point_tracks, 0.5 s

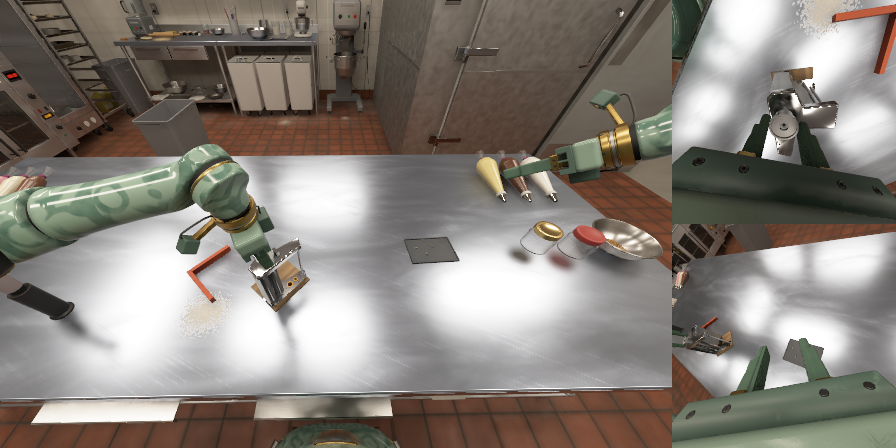R 382 -111 477, -57 11 82, 78 -24 58, 42. L -153 65 476, 8 61 79, -49 -66 57, 38. Base. Head 0 46. Camera 581, 0 -69 -72
0: (601.1, 149.8, 0.379)
1: (509.6, 172.7, 0.459)
2: (518.9, 169.5, 0.495)
10: (239.1, 218.1, 0.381)
11: (258.7, 244.0, 0.492)
12: (267.1, 264.2, 0.459)
base: (0.000, 0.000, 0.000)
head: (0.000, 0.807)

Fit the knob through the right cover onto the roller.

0: (601.0, 149.7, 0.379)
1: (509.6, 172.6, 0.459)
2: (518.9, 169.5, 0.495)
10: (260.5, 212.8, 0.393)
11: (265.5, 249.5, 0.484)
12: (268.4, 256.5, 0.473)
head: (-0.002, 0.808)
